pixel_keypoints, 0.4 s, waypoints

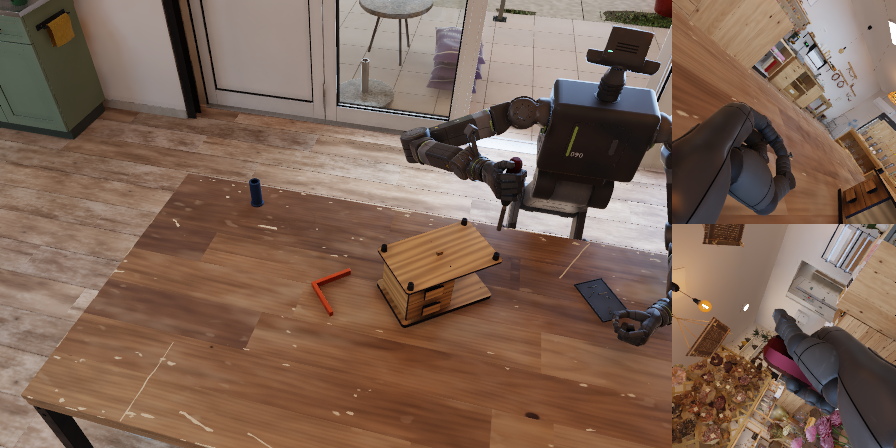R 469 -114 1283, 86 5 -50, -46 50 -74, 0, tips 65 97 78, 21 38 85, 5 31 73, -11 30 68, -28 42 75. L 729 262 1449, -98 -11 18, 21 -67 71, 0, tips 18 -41 105, 19 -54 107, 6 -45 63, -10 -43 56, -22 -42 51. Base. Camera 2065, -1 -73 -69

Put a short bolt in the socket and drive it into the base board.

R687493493741492496741498496t500498502i500498495m500501494r500502496l500500498 L776670475729645468731654467t502489493i503512493m500500500r500500500l501500500 B500500500
